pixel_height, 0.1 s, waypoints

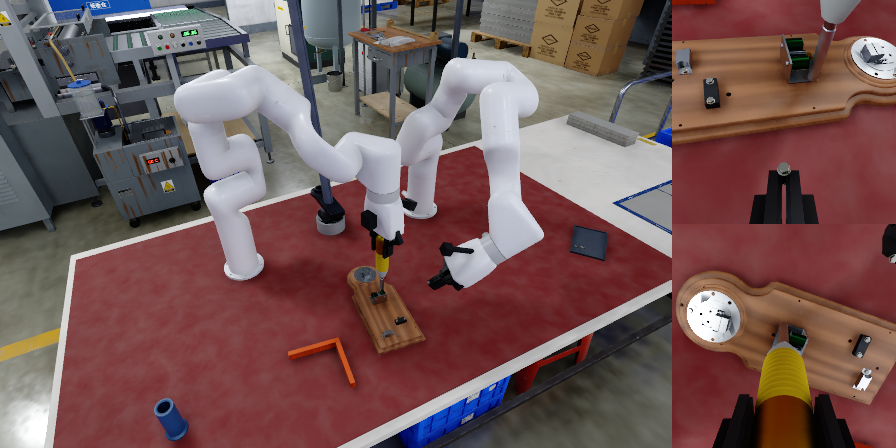R 80 657 779, 0 100 1, 60 0 -80, 34. L 228 776 759, -78 63 -2, -11 -10 99, 2. Camera 858, -3 60 80, 100 6 0

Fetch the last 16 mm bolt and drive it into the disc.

R381245196499500500487 L420285081493501511498
